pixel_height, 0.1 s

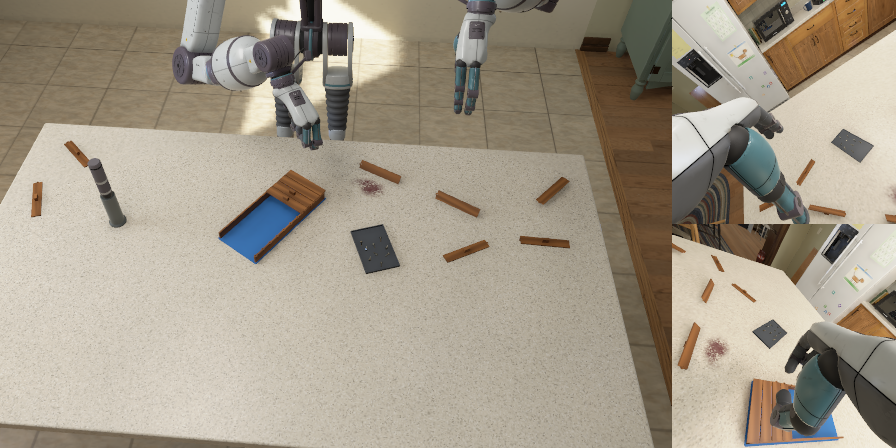R -75 1195 1265, 0 100 -4, 52 -3 -86, 16, tips 24 32 133, 26 84 135, 9 54 92. L 300 936 1181, -1 100 0, 8 0 100, 119, tips 21 14 152, 30 -130 154, 6 -130 154. Base. Camera 1376, 1 77 63, 100 -1 0

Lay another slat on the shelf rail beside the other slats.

R290142174498519499501t500500500m500500500 L460086440500500500500 B500500500
